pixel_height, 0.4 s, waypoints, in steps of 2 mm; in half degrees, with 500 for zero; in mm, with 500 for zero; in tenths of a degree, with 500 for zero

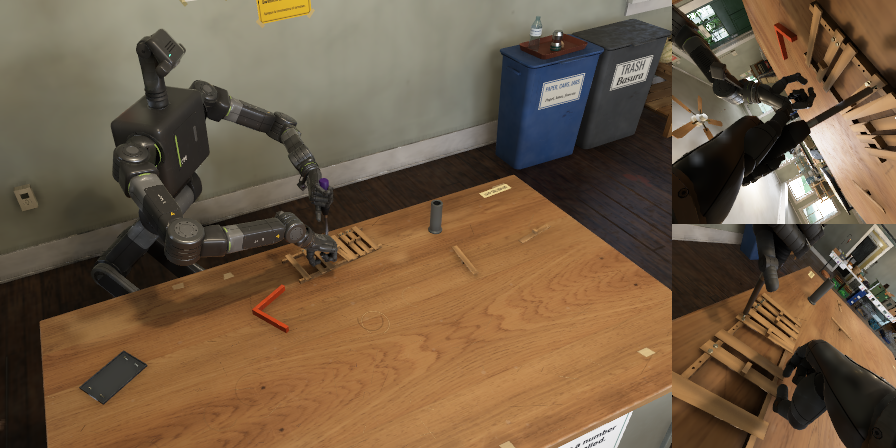R -97 1200 1418, 0 100 0, 84 0 53, 3, tips 17 33 107, 18 61 108, 6 43 74, -10 40 66, -21 39 59. L -39 1068 1547, 87 27 -40, 44 -7 90, 0, tips 65 -96 79, 21 -30 74, 5 -27 63, -11 -25 60, -29 -45 74. Base. Camera 2001, -3 59 80, 100 5 0

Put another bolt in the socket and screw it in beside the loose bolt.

R322262401500499500501t500500500i500500500m500500500r500500499l500500499 L339204466501501501500t500500501i500500497m500498499r500498498l500500500 B500500500
